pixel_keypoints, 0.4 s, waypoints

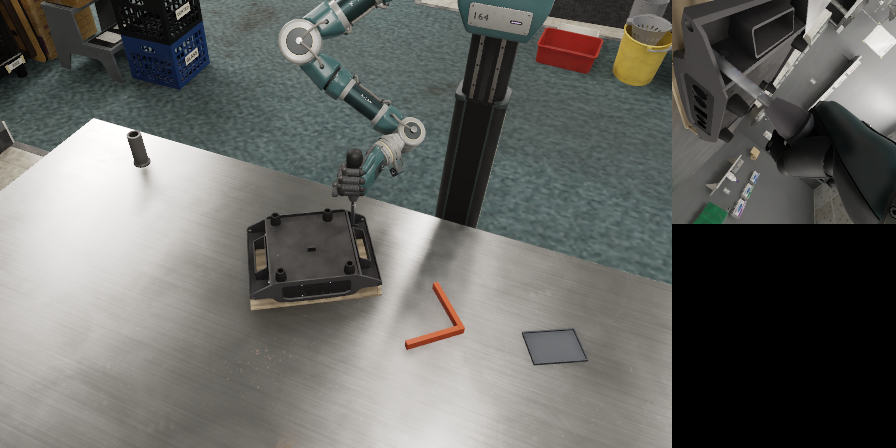R -20 -92 1275, -99 10 4, 6 82 -57, 0, tips 36 63 103, 19 34 73, 5 33 72, -9 28 68, -21 28 67. Base. Camera 1010, 1 -70 -71

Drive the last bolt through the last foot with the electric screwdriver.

R543431501490434501491444501t498502499i502509483m501510485r498513487l498512479 B500500500
